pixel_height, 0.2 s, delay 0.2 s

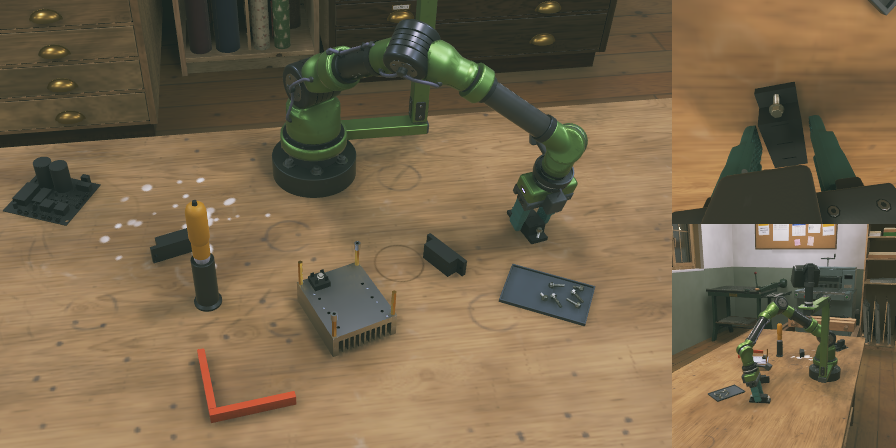R 365 1045 1205, -9 96 25, -94 0 -35, 48. Camera 1070, 0 66 75, 100 0 0

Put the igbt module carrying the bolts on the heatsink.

R528219019500500500500
